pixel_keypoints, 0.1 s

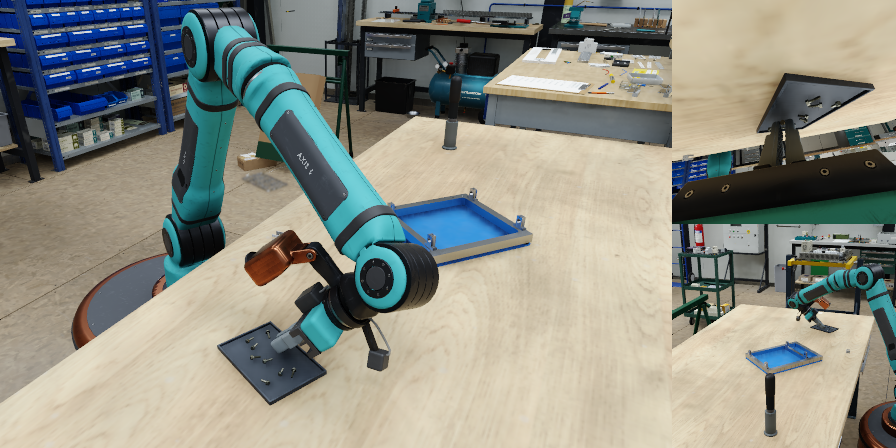R -78 173 764, -69 48 54, -37 41 -83, 6. Base. Camera 518, 0 -90 -44

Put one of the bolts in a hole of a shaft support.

R509590502457641495452653500
